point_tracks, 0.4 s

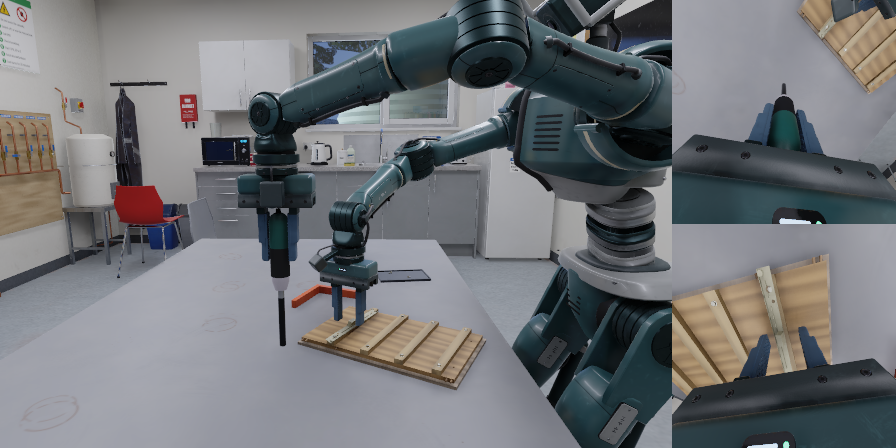R 27 191 899, 1 98 19, -85 -9 52, 41. L -88 44 678, 1 98 19, 100 0 -8, 30. Base. Camera 404, -1 -98 -19
0: (347.4, 259.2, 0.877)
1: (360.9, 318.4, 0.883)
2: (335.5, 312.6, 0.915)
10: (276.0, 174.0, 0.656)
11: (294.7, 251.5, 0.676)
12: (262.9, 251.2, 0.680)
base: (0.000, 0.000, 0.000)

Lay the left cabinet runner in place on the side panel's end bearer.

0: (343.1, 229.6, 0.852)
1: (357.0, 290.7, 0.859)
2: (331.0, 285.7, 0.891)
10: (276.1, 173.4, 0.656)
11: (285.2, 250.8, 0.677)
12: (272.6, 250.7, 0.679)
